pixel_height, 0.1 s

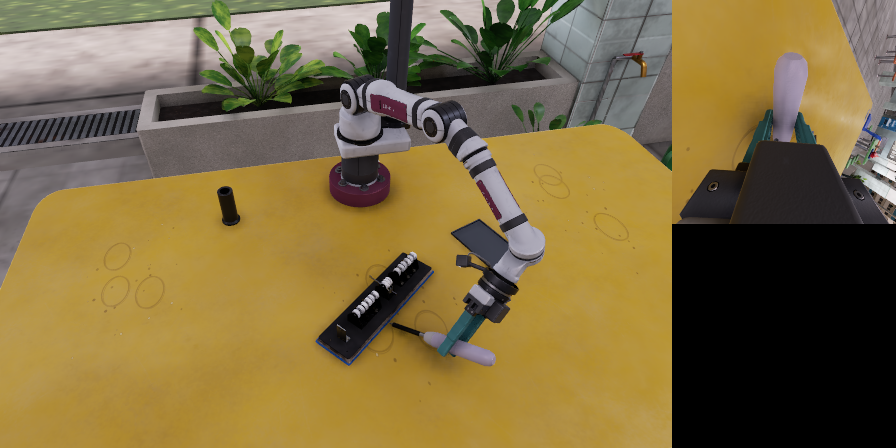R 200 813 521, -53 75 -39, -65 -66 -39, 29. Camera 860, -2 68 73, 100 2 0

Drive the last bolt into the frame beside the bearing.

R447347048500500500471
